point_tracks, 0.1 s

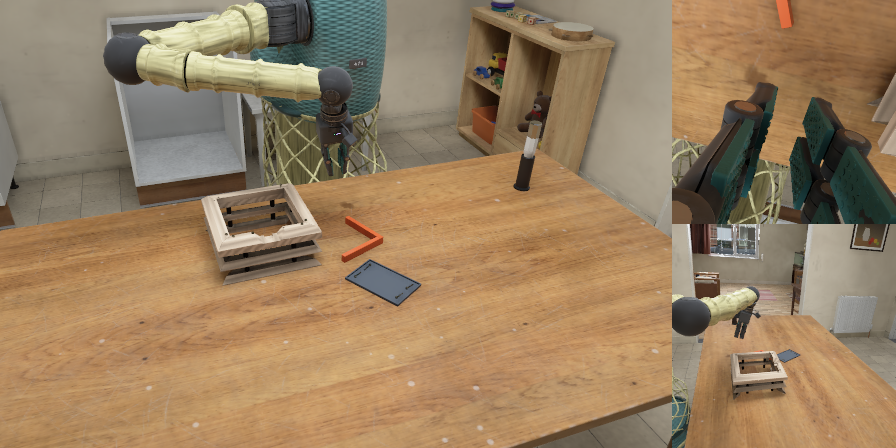R -1 -154 1440, 2 67 74, -97 19 -14, 22. Base. Camera 816, 1 -84 -54
0: (333.4, 124.8, 1.351)
1: (342.5, 161.0, 1.443)
2: (326.4, 163.9, 1.437)
base: (0.000, 0.000, 0.000)

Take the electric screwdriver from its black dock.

0: (351.2, 116.4, 1.369)
1: (358.7, 155.8, 1.454)
2: (342.4, 159.3, 1.442)
